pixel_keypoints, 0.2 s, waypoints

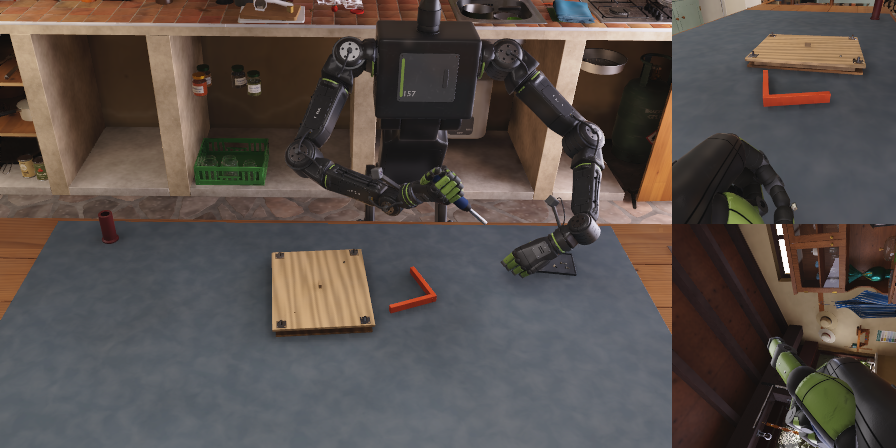R 290 -142 1633, 71 -64 -28, 12 51 -85, 0, tips 65 95 80, 22 44 71, 5 43 73, -11 40 73, -29 44 71. L 469 108 1878, -35 41 84, 83 -28 48, 0, tips 18 -40 106, 19 -53 108, 6 -43 70, -10 -41 63, -22 -40 57. Base. Camera 1201, 1 -82 -57

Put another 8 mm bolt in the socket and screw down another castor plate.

R583458500t499500499i500500496m500500495r500501495l500500498 L698534500672556498667559497t500499500i500500499m500500500r500500500l500500500 B500500500
